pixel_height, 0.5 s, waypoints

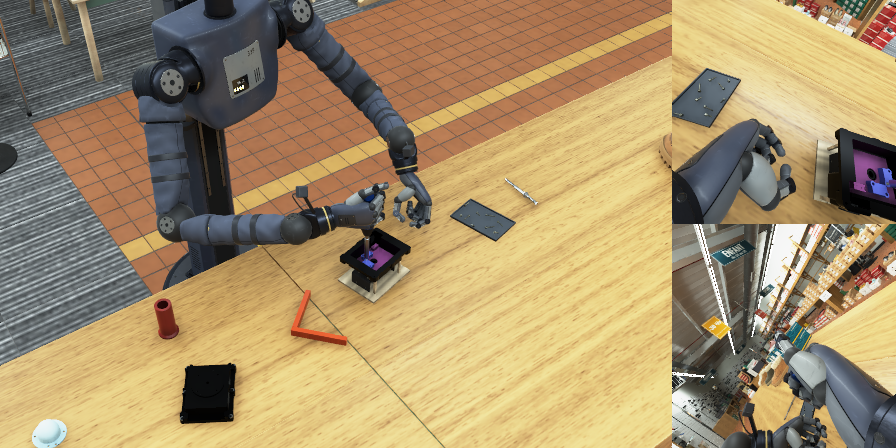R 97 1157 1407, 58 -10 81, 80 -10 -59, 0, tips 66 94 79, 21 38 76, 5 32 69, -11 31 68, -28 43 75. L 172 1356 1490, -43 69 -58, -90 -37 23, 4, tips 18 -33 107, 18 -61 108, 7 -43 74, -10 -40 66, -21 -39 60. Base. Camera 1415, 0 67 74, 100 1 0

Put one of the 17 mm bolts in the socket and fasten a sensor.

R379187252500500500500t498501500i500501496m500501495r500501496l500500498 L404225059500500500499t500500500i500500500m500500500r500500499l500500500 B500500500
